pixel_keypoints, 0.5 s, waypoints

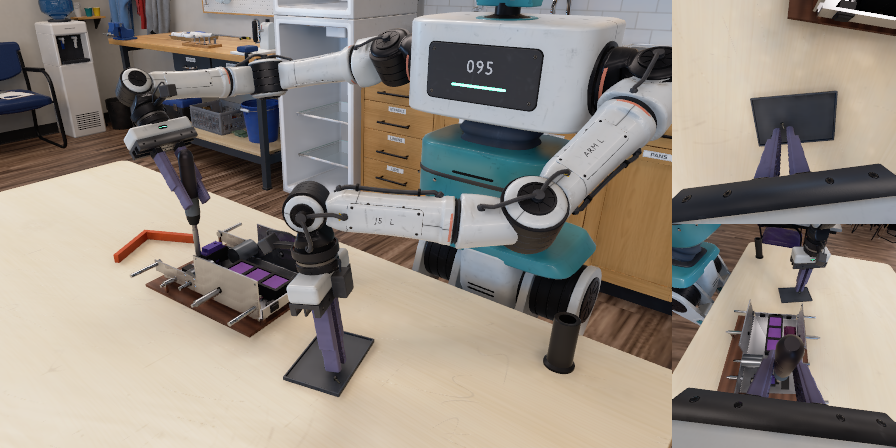R -276 -49 1070, 49 87 -8, -67 32 -67, 30. L -1 213 859, 15 92 37, 36 -40 84, 11. Base. Camera 577, -1 -91 -42

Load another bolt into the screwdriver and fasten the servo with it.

R334396508366470498358475517 L487608504502699501496714506 B500500500
